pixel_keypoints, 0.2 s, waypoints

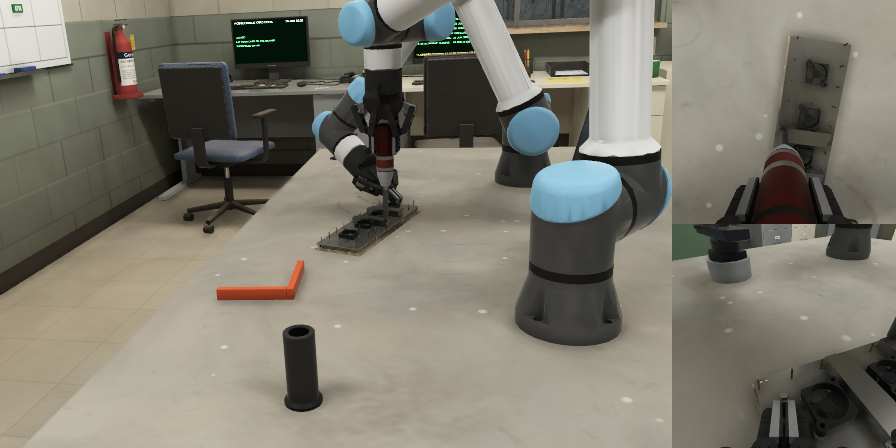R 134 -67 1572, 57 66 -49, -77 23 -59, 2. L 100 -167 1371, 4 95 32, -93 -8 35, 36. Camera 463, -5 -95 -31

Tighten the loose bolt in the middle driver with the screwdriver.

R525410500558456499553457501 L547300503537386501559388504
